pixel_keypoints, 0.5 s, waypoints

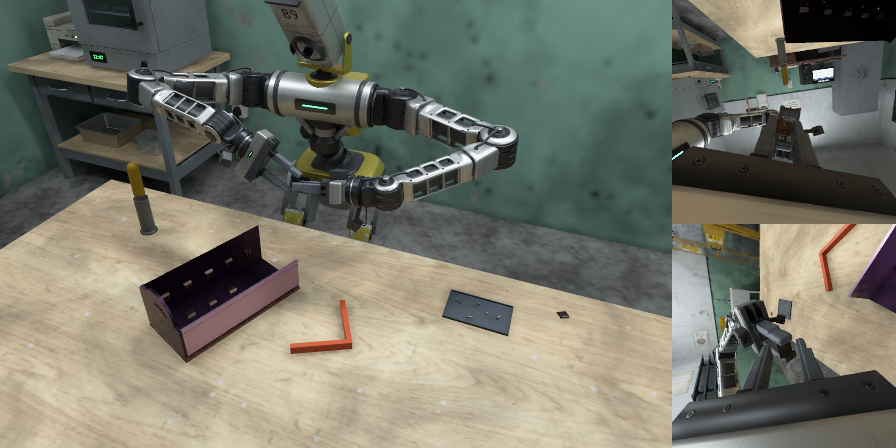R -103 -100 1129, 80 60 -3, -54 74 39, 34. L -82 -87 1131, -93 -10 35, -36 20 -91, 21. Base. Camera 824, 1 -82 -58

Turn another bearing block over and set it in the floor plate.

R414388499457428505453438494 L512448500462442509465441492 B500500500
